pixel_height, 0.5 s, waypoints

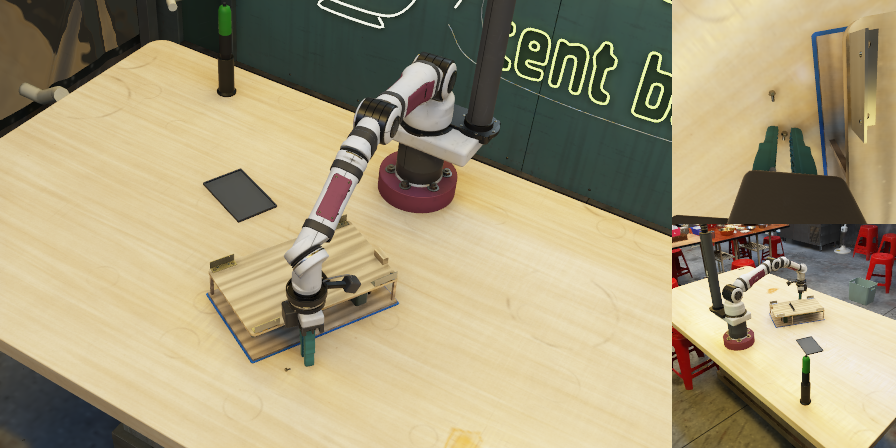R 19 1287 1104, 4 100 0, -28 1 96, 12. Camera 1301, 4 66 75, 100 -5 0

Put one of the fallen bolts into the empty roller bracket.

R306355012500500500488
